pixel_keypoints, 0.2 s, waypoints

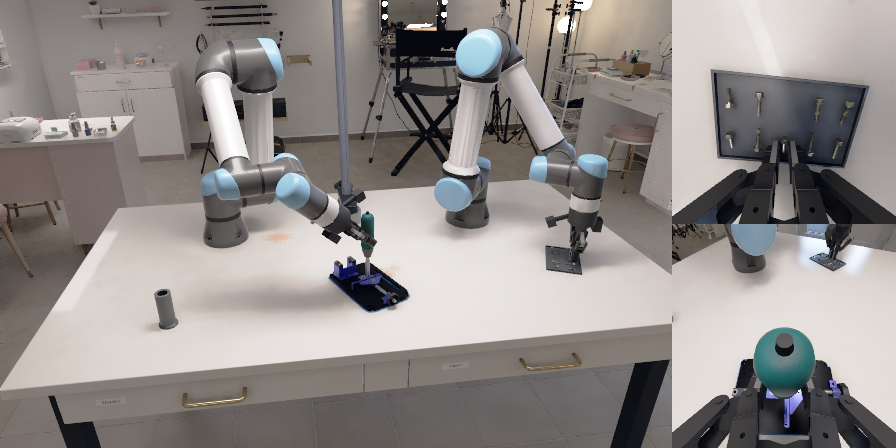R 77 36 1355, 65 42 64, 53 36 -77, 35. L 708 88 1511, 3 90 44, 23 -43 87, 10. Camera 785, -3 -90 -44

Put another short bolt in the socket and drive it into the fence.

R499490500523514497533524503 L743488500
